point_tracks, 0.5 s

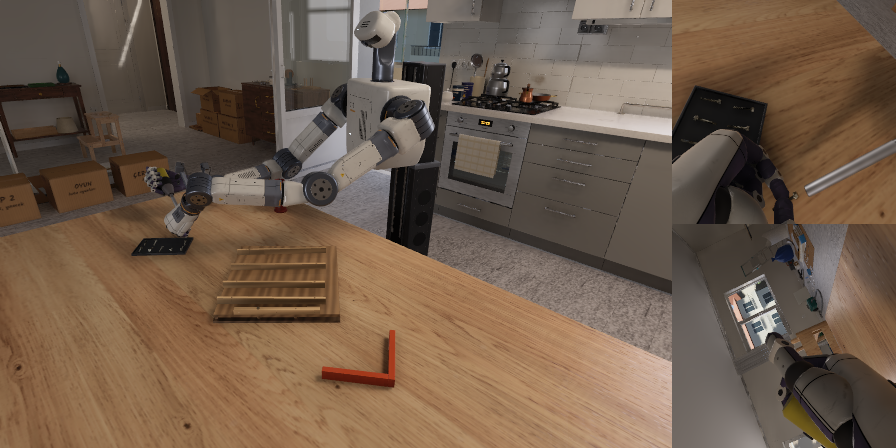R -592 -183 1245, -39 -46 -80, -88 45 16, 0, tips 68 94 79, 24 54 92, 5 47 87, -11 43 82, -29 47 77. L -465 2 1215, -4 27 96, 84 -52 17, 0, tips 18 -41 106, 19 -54 107, 7 -45 63, -10 -43 56, -22 -42 51. Base. Camera 564, 1 -90 -43
0: (176.1, 185.9, 1.340)
1: (151.8, 164.1, 1.243)
2: (146.8, 167.1, 1.246)
3: (0.068, 0.094, 0.079)
4: (0.024, 0.054, 0.092)
5: (0.005, 0.047, 0.087)
6: (-0.011, 0.043, 0.082)
7: (-0.029, 0.047, 0.077)
10: (171.2, 212.4, 1.099)
11: (188.3, 222.0, 1.217)
12: (182.5, 225.3, 1.213)
13: (0.018, -0.041, 0.106)
14: (0.019, -0.054, 0.107)
15: (0.007, -0.045, 0.063)
16: (-0.010, -0.043, 0.056)
17: (-0.022, -0.042, 0.051)
base: (0.000, 0.000, 0.000)

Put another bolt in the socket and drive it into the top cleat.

0: (176.1, 185.6, 1.340)
1: (151.7, 163.9, 1.242)
2: (146.7, 166.9, 1.245)
3: (0.065, 0.095, 0.081)
4: (0.022, 0.052, 0.087)
5: (0.005, 0.046, 0.080)
6: (-0.011, 0.043, 0.076)
7: (-0.029, 0.047, 0.075)
10: (171.0, 211.5, 1.100)
11: (188.1, 221.2, 1.218)
12: (182.1, 224.6, 1.214)
13: (0.019, -0.046, 0.103)
14: (0.020, -0.048, 0.104)
16: (-0.010, -0.043, 0.057)
base: (0.000, 0.000, 0.001)
